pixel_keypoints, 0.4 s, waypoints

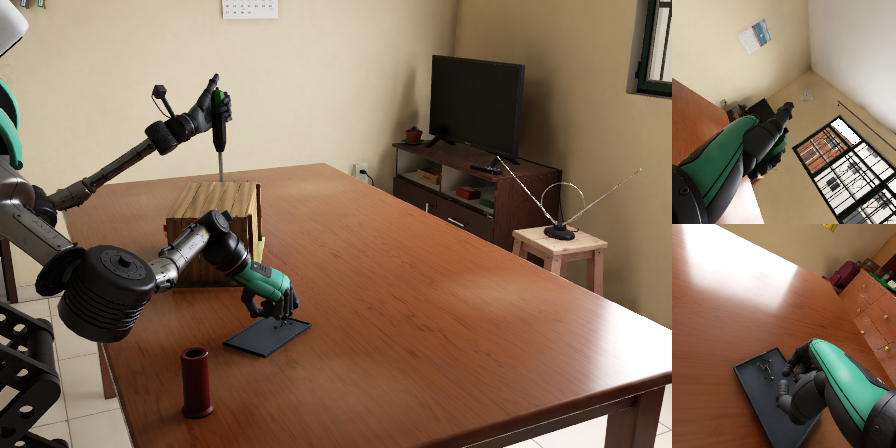R -118 178 1275, 0 89 46, 100 -1 3, 0, tips 17 37 106, 18 58 108, 6 43 74, -10 40 66, -21 39 60. L -238 -307 1686, 96 -26 8, 19 44 -88, 0, tips 67 -95 79, 21 -37 82, 6 -28 71, -10 -29 70, -29 -44 76. Base. Camera 582, 0 -95 -30

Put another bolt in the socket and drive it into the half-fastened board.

R433558501430641501441641501t500500500i500500500m500500499r500500500l500500500 L355333502403317502402313502t497499501i500500497m500498495r500499496l500500499 B500500500
